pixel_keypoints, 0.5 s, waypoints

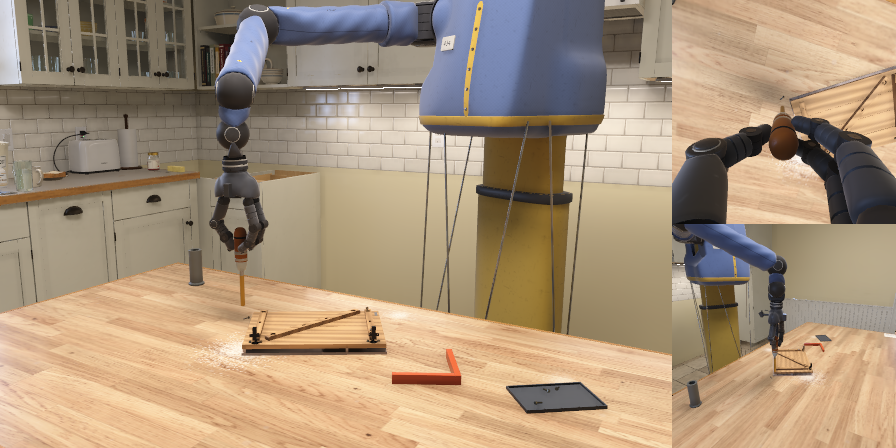R -231 47 1468, 3 98 21, 94 4 -34, 18, tips 0 -25 175, 15 18 177, -15 13 176. Base. Camera 523, 0 -98 -19

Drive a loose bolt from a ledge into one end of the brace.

R401455500400527498408527502t500520492i500479491m500492496 B500500500
